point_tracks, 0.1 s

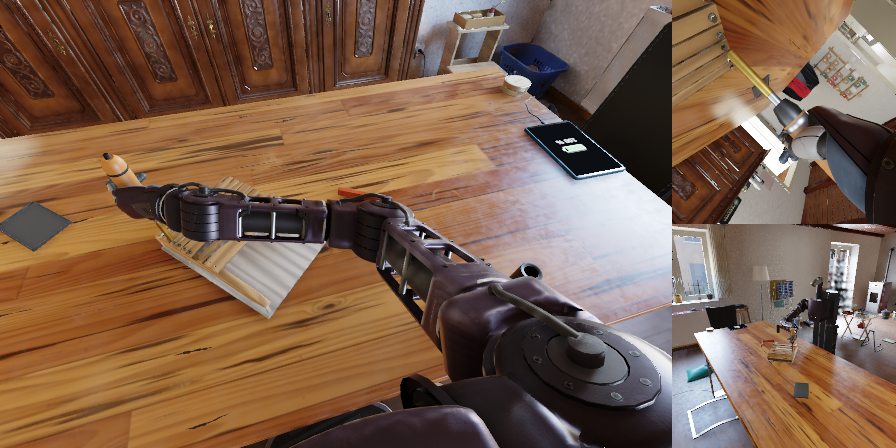R -349 -77 532, -44 -67 60, -88 47 -11, 0, tips 16 59 95, 18 62 105, 4 35 102, -10 47 101, -23 59 92. Base. Head -24 53. Camera 578, 0 -60 -80
0: (145.7, 225.3, 0.460)
1: (147.8, 178.2, 0.534)
2: (137.3, 183.2, 0.531)
3: (0.016, 0.059, 0.095)
4: (0.018, 0.062, 0.105)
5: (0.004, 0.035, 0.102)
6: (-0.010, 0.047, 0.101)
7: (-0.023, 0.059, 0.092)
base: (0.000, 0.000, 0.000)
head: (-0.419, 0.926)

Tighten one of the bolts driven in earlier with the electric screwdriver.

0: (144.5, 224.1, 0.459)
1: (146.6, 177.3, 0.532)
2: (136.1, 182.4, 0.530)
3: (0.020, 0.084, 0.071)
4: (0.018, 0.046, 0.101)
5: (0.004, 0.029, 0.099)
